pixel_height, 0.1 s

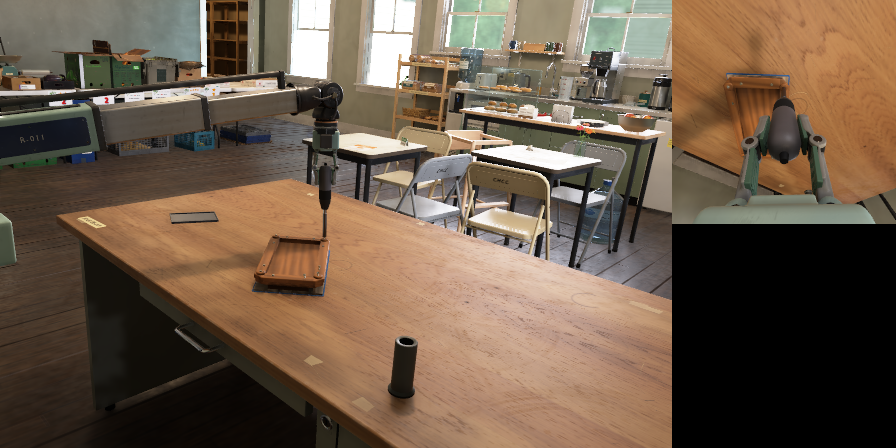R -8 361 1519, 4 100 -5, 100 -4 5, 34. Base. Camera 578, 2 31 95, 100 -6 0

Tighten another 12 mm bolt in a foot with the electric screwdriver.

R326179216504500504490
